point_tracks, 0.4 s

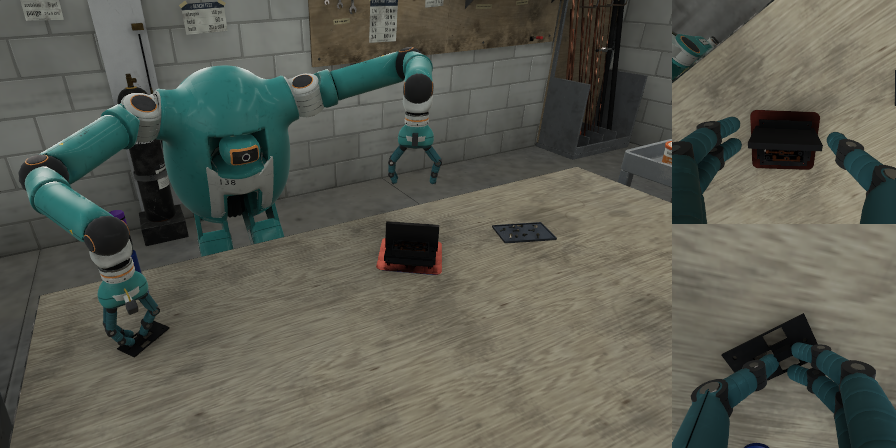R -413 224 952, 1 87 50, -79 31 -53, 10, tips 0 -14 145, 12 15 147, -12 10 145. L 209 -125 1240, 3 88 47, 98 7 -20, 84, tips 0 51 145, 12 -50 147, -12 -50 147. Base. Camera 664, -3 -88 -47
0: (121.2, 285.2, 0.893)
1: (142.2, 328.8, 0.960)
2: (127.6, 335.0, 0.944)
3: (0.000, -0.014, 0.145)
4: (0.012, 0.015, 0.147)
5: (-0.012, 0.010, 0.145)
10: (415.0, 133.2, 1.184)
11: (432.5, 177.7, 1.230)
12: (393.3, 175.7, 1.251)
13: (0.000, 0.051, 0.145)
14: (0.012, -0.050, 0.147)
15: (-0.012, -0.050, 0.147)
base: (0.000, 0.000, 0.000)

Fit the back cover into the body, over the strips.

0: (117.8, 274.9, 0.880)
1: (136.9, 320.7, 0.945)
2: (126.9, 324.9, 0.934)
3: (0.000, -0.011, 0.144)
4: (0.012, 0.009, 0.145)
14: (0.012, -0.051, 0.147)
